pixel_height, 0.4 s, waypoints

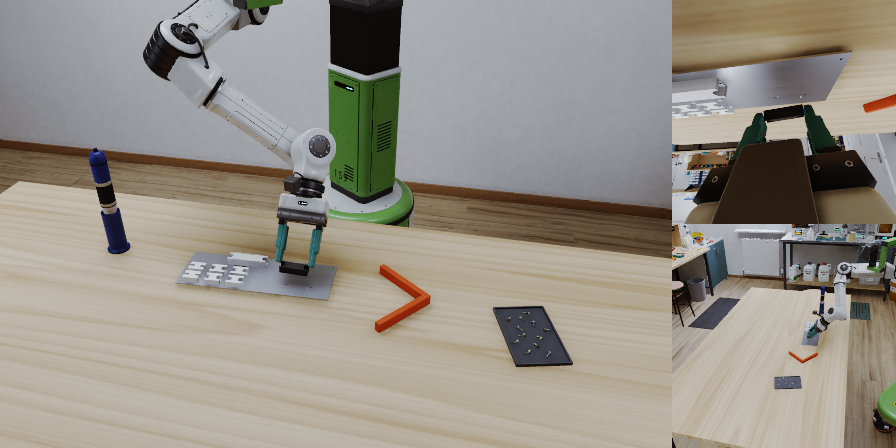R -82 664 936, -16 77 -62, 99 7 -15, 55. Base. Camera 721, 0 53 85, 100 0 0

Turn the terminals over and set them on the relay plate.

R299266044489503493490
